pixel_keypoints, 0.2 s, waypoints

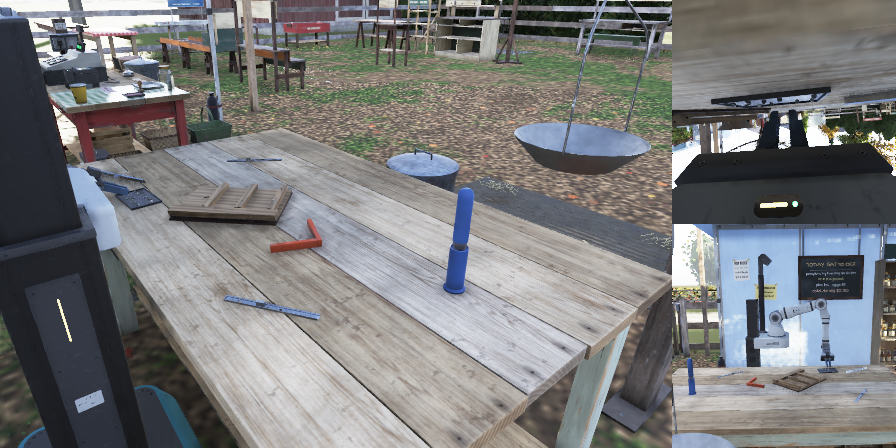R -664 -105 1463, 72 20 67, -58 -35 73, 12. Base. Camera 578, 0 -90 -44

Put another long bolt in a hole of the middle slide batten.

R247434500289452497287446502
